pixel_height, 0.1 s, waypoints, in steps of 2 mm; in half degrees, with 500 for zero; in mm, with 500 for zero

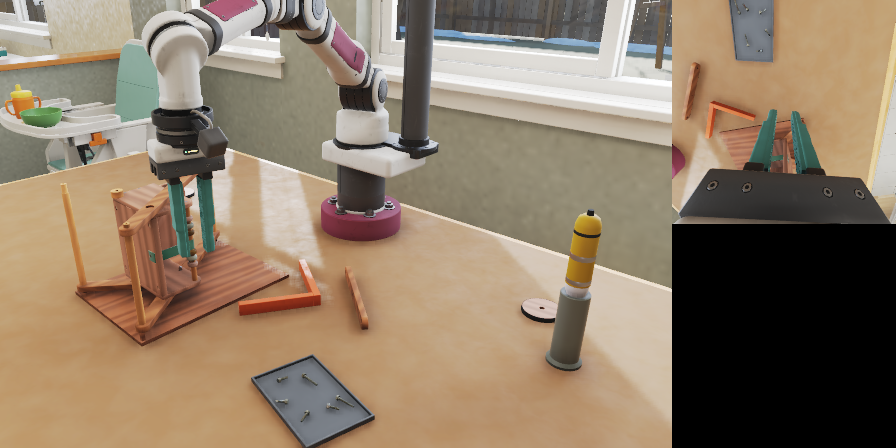R -179 318 670, -1 100 1, -86 0 -50, 20. Camera 1261, 0 40 92, 100 0 0

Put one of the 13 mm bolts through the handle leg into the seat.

R221270459499477500498
